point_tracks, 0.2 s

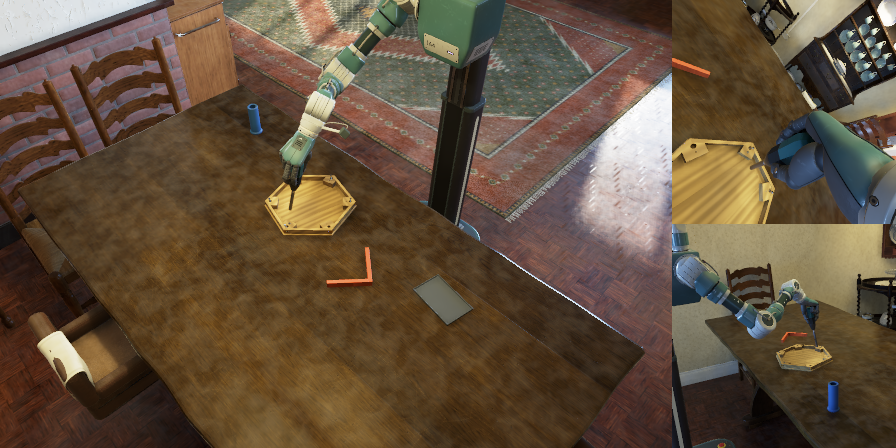R -119 -139 1590, -16 64 75, -52 59 -62, 26, tips 15 25 124, 23 65 125, 6 67 125, -10 43 56, -22 42 51. Base. Camera 2011, -2 -69 -72
0: (299.6, 146.5, 1.500)
1: (299.6, 172.5, 1.604)
2: (290.8, 180.7, 1.576)
3: (0.015, 0.025, 0.124)
4: (0.023, 0.065, 0.125)
5: (0.006, 0.067, 0.125)
6: (-0.010, 0.043, 0.056)
7: (-0.022, 0.042, 0.051)
base: (0.000, 0.000, 0.000)

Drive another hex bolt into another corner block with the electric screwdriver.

0: (299.6, 146.2, 1.499)
1: (298.1, 173.6, 1.598)
2: (292.2, 179.1, 1.579)
3: (0.017, 0.055, 0.113)
4: (0.021, 0.051, 0.120)
5: (0.005, 0.051, 0.118)
